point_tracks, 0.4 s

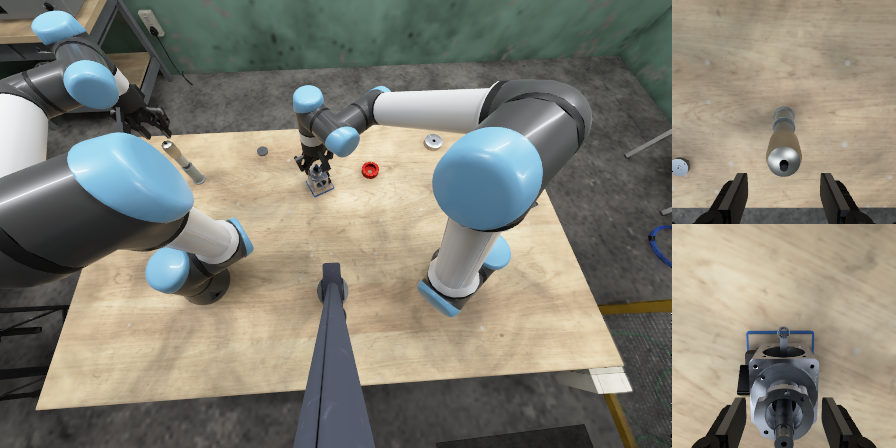R -70 -201 866, 0 39 92, -89 43 -18, 58. L -548 -278 742, 0 38 93, -100 6 -2, 56. Camera 839, 0 -38 -92
0: (312.4, 142.8, 0.755)
1: (325.2, 162.0, 0.873)
2: (305.4, 170.5, 0.859)
10: (122.5, 97.4, 0.631)
11: (141.7, 131.8, 0.741)
12: (167.0, 130.6, 0.743)

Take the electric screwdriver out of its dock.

0: (314.2, 136.6, 0.730)
1: (327.1, 157.2, 0.847)
2: (306.7, 165.9, 0.833)
